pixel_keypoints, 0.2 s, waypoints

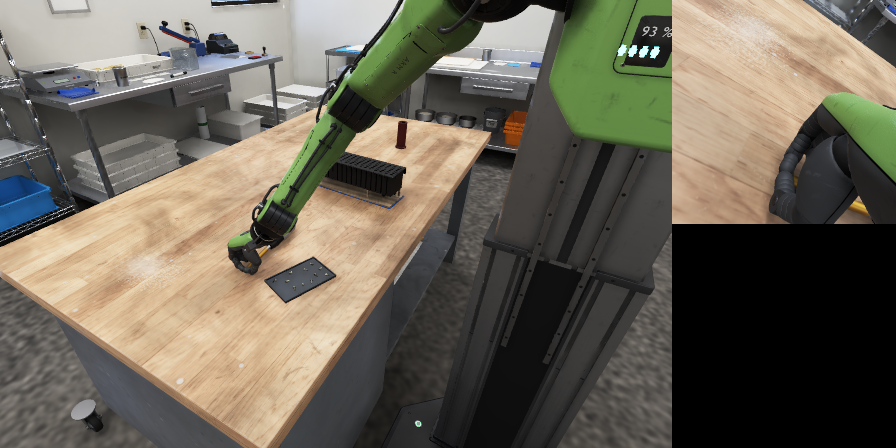R -229 121 939, -5 85 52, -82 -33 47, 0, tips 18 39 106, 19 52 108, 6 44 64, -10 42 57. Base. Camera 606, 0 -84 -54

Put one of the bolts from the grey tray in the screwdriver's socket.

R405510502412571502406566502t500504498i501497498m500500501r500499500 B500500500
